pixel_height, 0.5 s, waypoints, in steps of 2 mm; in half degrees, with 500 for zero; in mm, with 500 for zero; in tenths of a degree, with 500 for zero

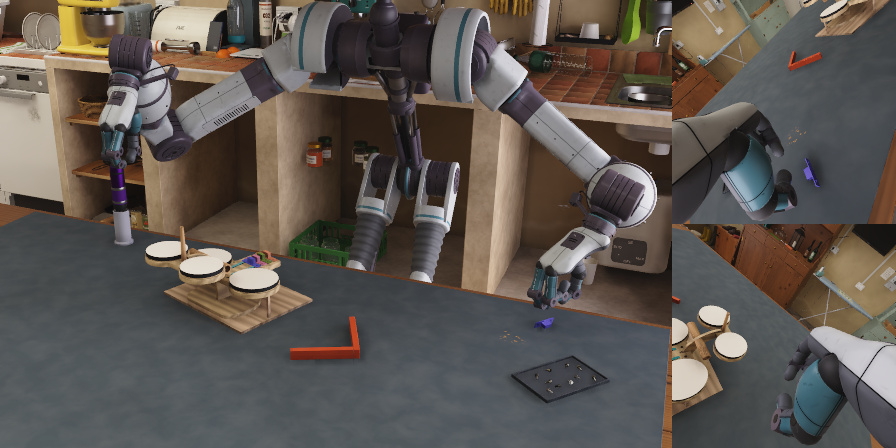R -458 511 1643, 0 100 0, -21 0 -98, 12, tips 24 36 133, 26 81 135, 9 55 93. L 444 728 1403, 0 100 0, 84 0 54, 12, tips 24 -35 134, 26 -81 135, 9 -54 93. Base. Camera 1547, 0 37 93, 100 0 0

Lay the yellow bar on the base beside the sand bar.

R124164518500500500501t500500500i500500500m500500499 L550330379500500500501t500500500i500500500m500500499 B500500500
